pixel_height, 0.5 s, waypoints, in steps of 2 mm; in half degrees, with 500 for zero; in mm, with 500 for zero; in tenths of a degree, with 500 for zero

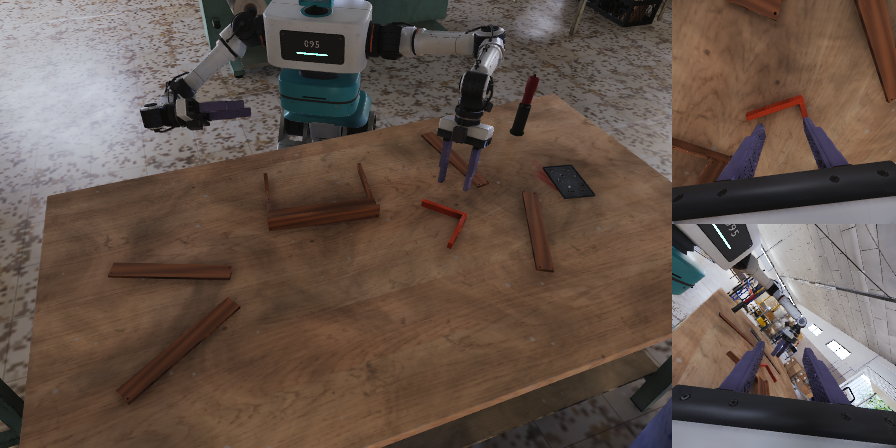R -255 704 1165, 99 -11 -1, -8 -72 -69, 62. L 322 822 993, -7 96 -26, 79 -10 -60, 62. Base. Camera 1693, 0 70 71, 100 0 0

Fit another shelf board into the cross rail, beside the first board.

R242108495500500500500 L522178437481457518500 B500500500
